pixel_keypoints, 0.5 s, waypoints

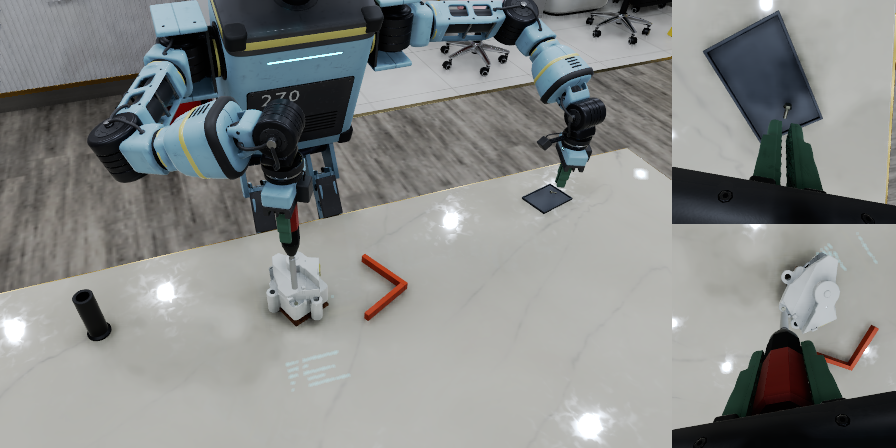R -85 8 949, 1 74 67, 19 -66 73, 33. L 608 -116 1426, 1 73 69, 10 -68 72, 7. Camera 910, 0 -75 -67

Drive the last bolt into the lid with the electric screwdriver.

R447424499449516504455494494 L730393519717442518720453514
